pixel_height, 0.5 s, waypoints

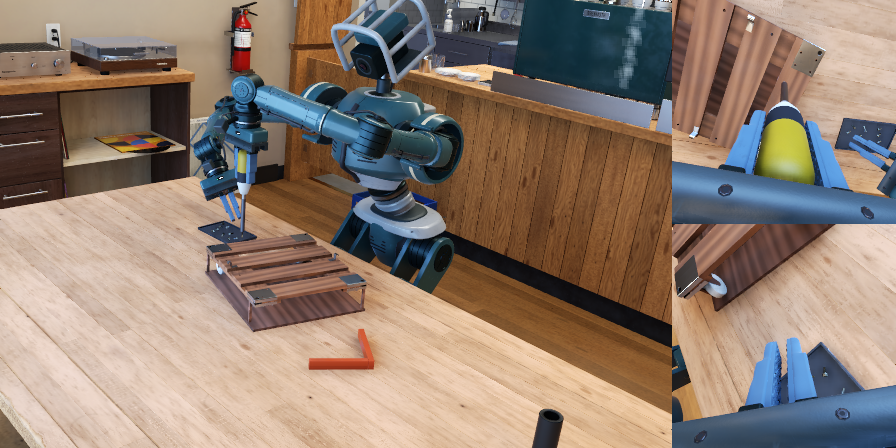R -217 721 1877, 46 72 -52, -89 35 -30, 8. L -172 538 1669, 1 100 0, -65 1 76, 35. Base. Camera 803, 3 36 93, 100 -8 0

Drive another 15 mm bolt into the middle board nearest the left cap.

R234211074564550525501 L243192260500494500465 B500500500
